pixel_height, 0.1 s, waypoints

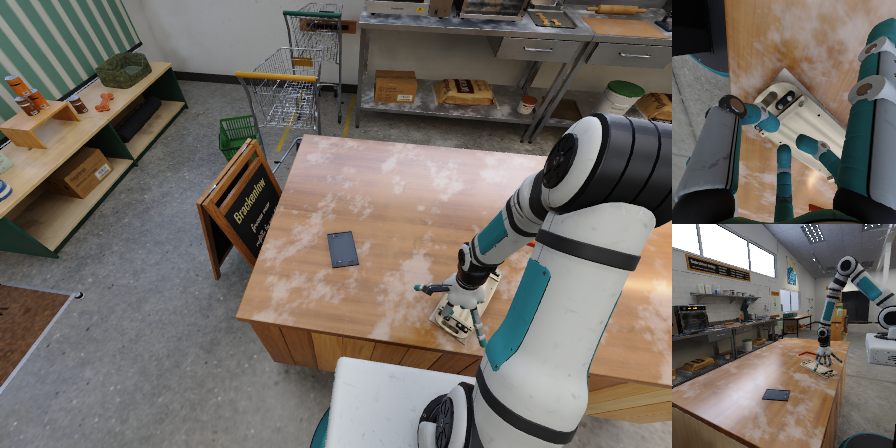R 348 827 342, 8 99 -7, 78 -2 63, 28, tips 0 -22 133, 112 -36 130, 13 18 132, -13 18 132, -111 -36 131. Base. Camera 900, 0 78 62, 100 0 0

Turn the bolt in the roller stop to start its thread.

R456309076510570505499t500500500i502500498m499499500r500500500l497499497 B500501500
